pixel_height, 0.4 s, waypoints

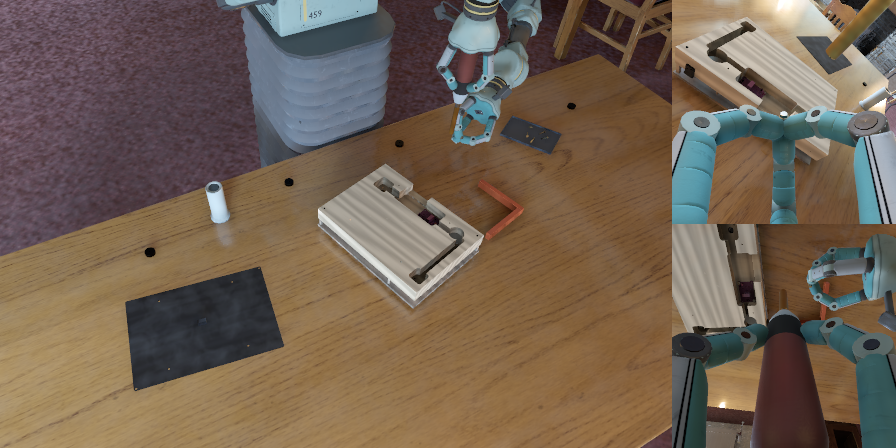R 267 648 908, 2 100 0, 98 -2 17, 26, tips 0 -22 145, 21 11 146, -14 9 143. L 296 834 944, -57 30 -76, -53 -84 6, 0, tips 0 7 132, 7 -4 132, -6 -4 132. Base. Camera 1002, 1 77 64, 100 -1 0

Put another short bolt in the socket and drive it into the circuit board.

R463082352500498501485t499523488i468481478m524485482 L451142175467510479500t500497498i495503496m504502497 B500499500
